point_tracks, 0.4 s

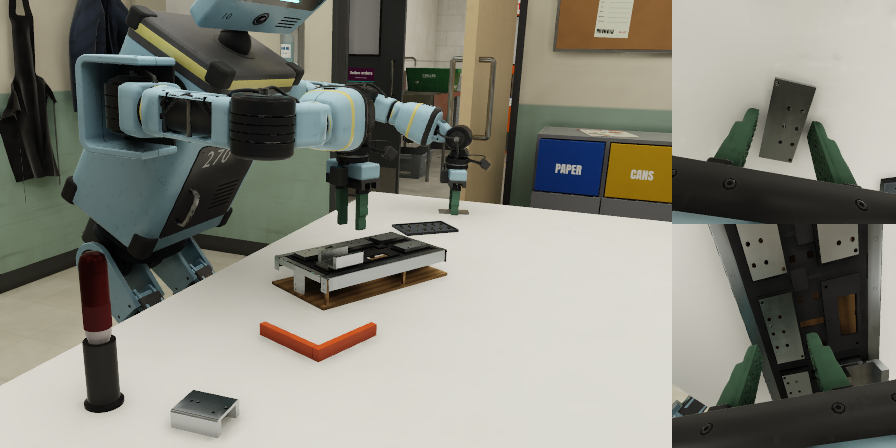R 31 -6 1241, -1 97 25, 62 20 -76, 46. L 345 -45 1815, -3 97 26, -8 26 -96, 51. Base. Camera 422, 2 -97 -25
0: (351.5, 160.6, 1.212)
1: (340.1, 216.9, 1.266)
2: (361.1, 223.3, 1.216)
10: (455.8, 167.2, 1.784)
11: (453.8, 210.5, 1.781)
12: (451.3, 204.9, 1.850)
base: (0.000, 0.000, 0.000)

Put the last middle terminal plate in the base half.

0: (351.5, 160.7, 1.212)
1: (340.1, 217.0, 1.266)
2: (361.2, 223.5, 1.216)
10: (455.8, 167.2, 1.785)
11: (453.0, 208.5, 1.806)
12: (452.2, 206.8, 1.826)
